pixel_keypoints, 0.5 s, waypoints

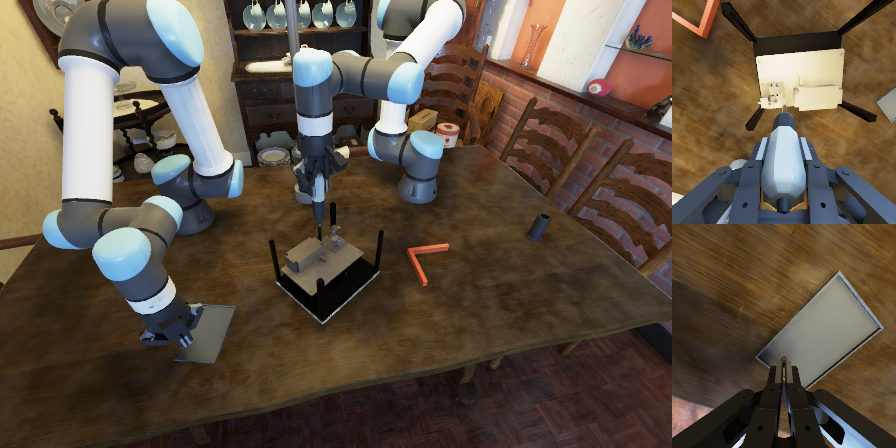R -338 250 668, 2 75 66, 77 -43 47, 2. L -46 -97 764, 0 75 66, -75 44 -50, 32. Camera 1446, 0 -76 -66

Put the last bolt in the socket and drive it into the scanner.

R330612494355641531361636520 L469345443466421452480412447
